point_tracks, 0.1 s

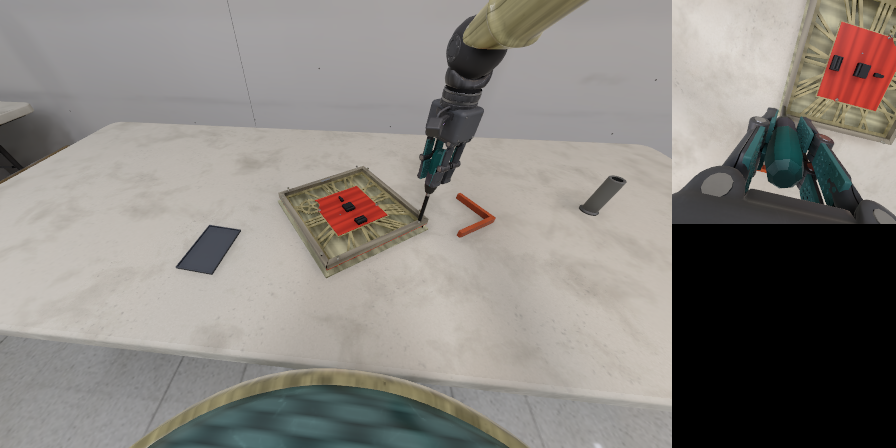R 221 -114 555, -1 72 70, -46 -62 63, 27. Base. Head 6 44. Camera 1259, 0 -71 -70
0: (452.2, 117.6, 0.471)
1: (442.0, 177.4, 0.540)
2: (426.8, 167.0, 0.570)
base: (0.000, 0.000, 0.000)
head: (0.109, 0.775)

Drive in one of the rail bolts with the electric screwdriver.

0: (451.3, 119.7, 0.474)
1: (437.0, 176.0, 0.551)
2: (430.2, 171.3, 0.565)
base: (0.000, 0.000, -0.001)
